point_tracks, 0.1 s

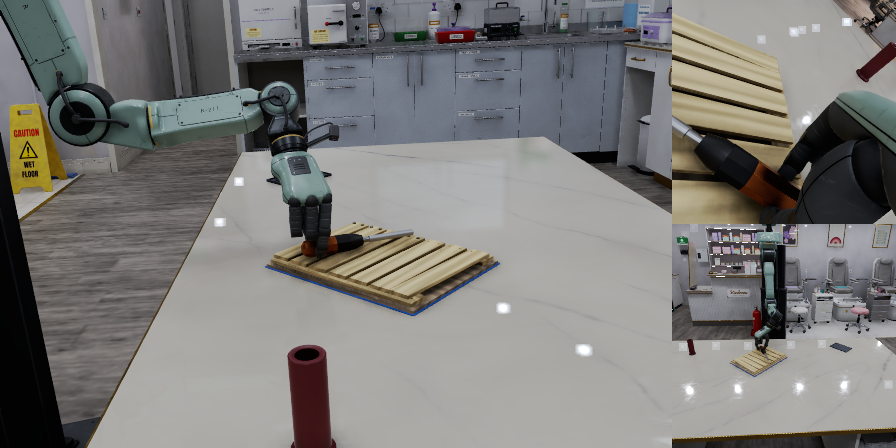R -36 36 1174, 5 95 31, 29 29 -91, 11, tips 20 35 147, 21 78 149, 8 52 84, -13 48 75. Base. Camera 445, -5 -95 -32
0: (310.6, 177.6, 1.136)
1: (312.4, 241.0, 1.188)
2: (317.1, 246.6, 1.160)
3: (0.020, 0.035, 0.147)
4: (0.021, 0.078, 0.149)
5: (0.008, 0.052, 0.084)
6: (-0.013, 0.048, 0.075)
base: (0.000, 0.000, 0.000)

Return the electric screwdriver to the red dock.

0: (310.7, 177.5, 1.136)
1: (313.4, 241.8, 1.183)
2: (316.4, 245.4, 1.165)
3: (0.020, 0.039, 0.147)
4: (0.021, 0.073, 0.148)
5: (0.008, 0.052, 0.080)
6: (-0.013, 0.049, 0.072)
